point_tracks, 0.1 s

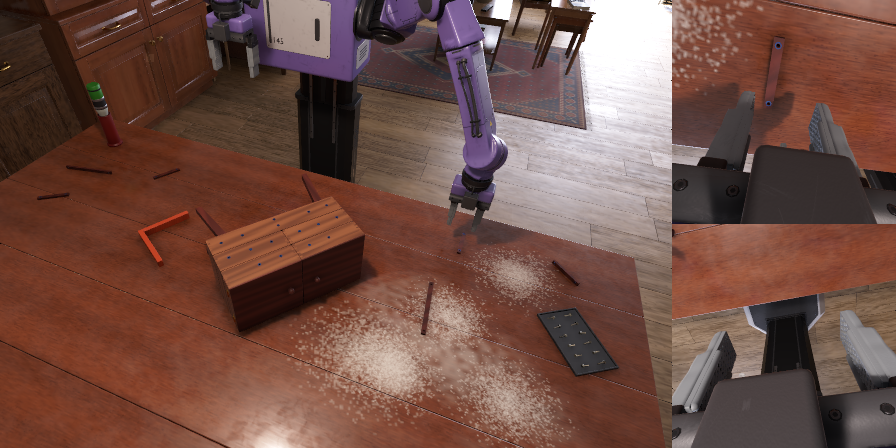R -249 -388 1042, -3 73 69, -93 -27 25, 94. L 321 -6 1064, -3 73 69, -92 -28 26, 50. Base. Camera 785, 3 -72 -69
0: (227.5, 14.8, 0.960)
1: (254.9, 70.5, 1.028)
2: (215.0, 62.4, 1.057)
10: (473.8, 183.3, 0.981)
11: (447.9, 217.0, 1.073)
12: (475.6, 224.7, 1.055)
base: (0.000, 0.000, 0.000)

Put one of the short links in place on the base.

0: (227.6, 14.8, 0.960)
1: (255.0, 70.6, 1.028)
2: (215.0, 62.4, 1.057)
10: (475.8, 191.3, 0.986)
11: (454.5, 225.4, 1.075)
12: (472.6, 230.6, 1.062)
